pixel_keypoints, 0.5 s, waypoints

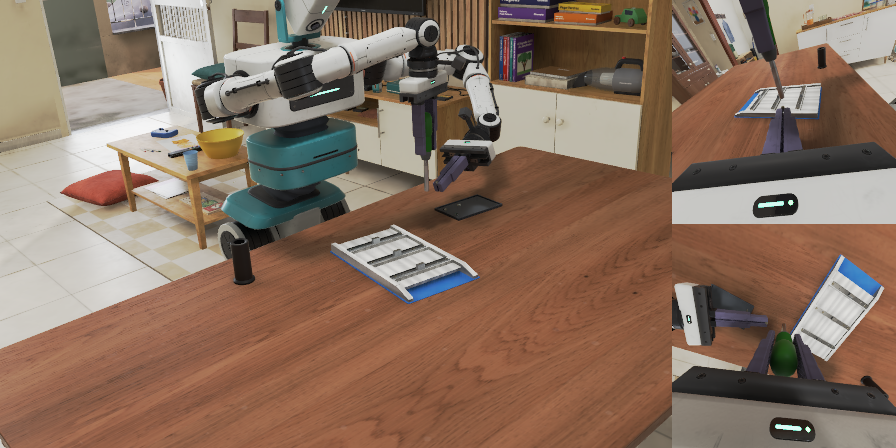R 206 -177 1681, 8 92 38, -61 35 -71, 35. L 251 -94 1763, -57 61 -56, -75 -10 65, 2. Base. Camera 722, -7 -92 -39

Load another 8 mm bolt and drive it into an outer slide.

R586306500590381493586385507 L617422490590460485595461488 B500500500
